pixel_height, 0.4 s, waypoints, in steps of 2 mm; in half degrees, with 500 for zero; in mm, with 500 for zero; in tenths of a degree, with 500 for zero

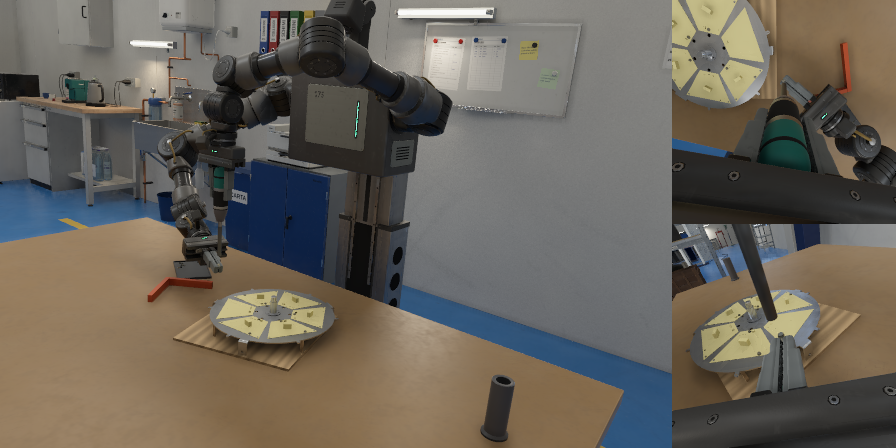R -268 495 1305, 51 24 -83, -85 0 -53, 2. L -260 300 1298, -1 100 0, -84 -1 55, 36. Base. Camera 1353, 2 26 96, 100 -7 0

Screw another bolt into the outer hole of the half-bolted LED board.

R216264432500500500499 L220192527500494500464 B500500500
